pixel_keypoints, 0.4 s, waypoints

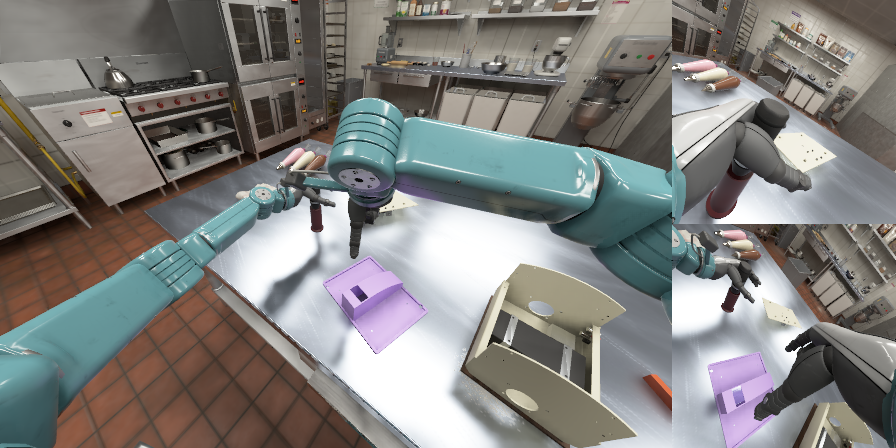R 51 15 425, -1 79 62, 36 -57 74, 65, tips 15 -8 124, 15 102 125, 6 44 74. L -15 -93 715, 95 22 23, 3 66 -75, 84, tips 15 2 124, 21 -96 126, 4 -97 125. Base. Head 16 41. Camera 534, 0 -76 -65

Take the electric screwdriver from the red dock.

R532423500518534495531491505t500499500i499500500m500500500 L458441501496464525495448480t501481499i499513500m500509500 B500500500
